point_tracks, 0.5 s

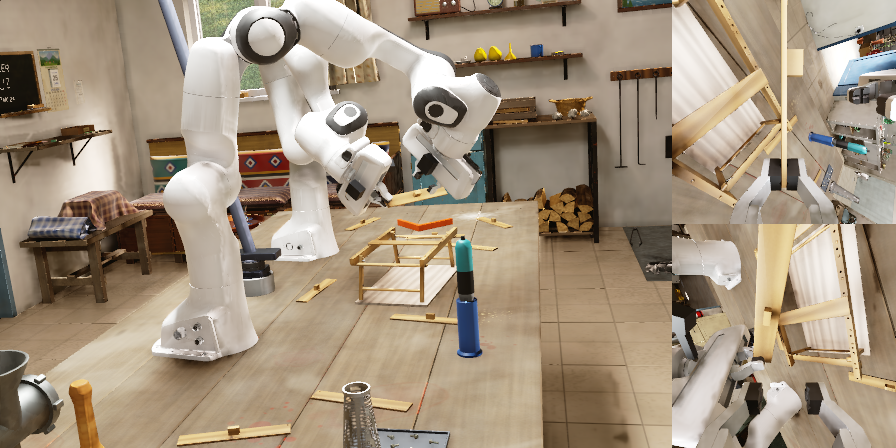R 207 -99 1775, -40 68 62, 60 70 -38, 36. L 117 -58 1825, 72 66 -23, 30 -59 -75, 4. Camera 579, -9 -97 -22
0: (450.2, 141.4, 1.700)
1: (416.8, 171.7, 1.785)
2: (432.6, 188.4, 1.764)
10: (347.8, 166.2, 1.852)
11: (386.0, 195.6, 1.816)
12: (382.5, 201.7, 1.834)

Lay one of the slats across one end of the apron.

0: (453.1, 142.4, 1.730)
1: (419.6, 168.1, 1.821)
2: (431.2, 186.4, 1.796)
10: (347.7, 166.2, 1.852)
11: (385.7, 196.1, 1.817)
12: (382.8, 201.2, 1.832)
